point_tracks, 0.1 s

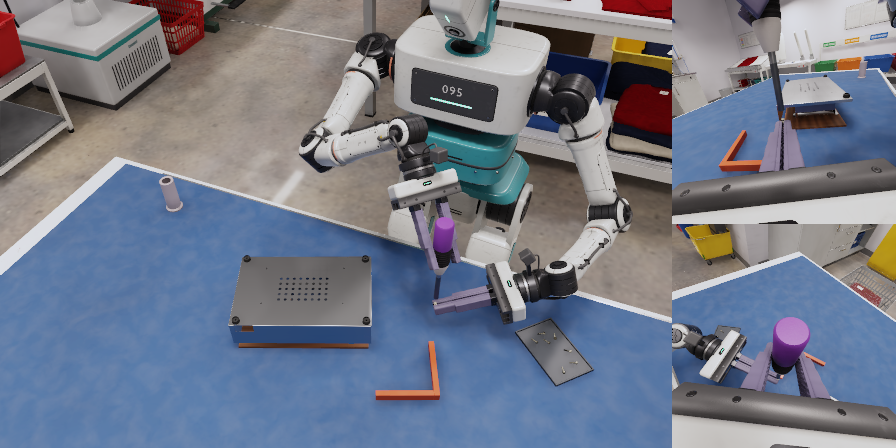R 209 70 1120, 27 96 1, -94 27 -22, 36. L 221 177 1241, -97 24 11, -9 -69 71, 2. Base. Camera 1111, -5 -71 -70
0: (426.2, 199.4, 1.119)
1: (456.0, 255.2, 1.126)
2: (429.9, 263.4, 1.114)
10: (494.0, 293.0, 1.228)
11: (437.1, 301.7, 1.249)
12: (439.3, 309.8, 1.233)
base: (0.000, 0.000, 0.000)

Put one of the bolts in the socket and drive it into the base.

0: (426.1, 199.4, 1.119)
1: (447.6, 257.8, 1.123)
2: (438.1, 260.8, 1.118)
10: (494.0, 292.9, 1.228)
11: (437.2, 301.8, 1.249)
12: (439.3, 309.3, 1.234)
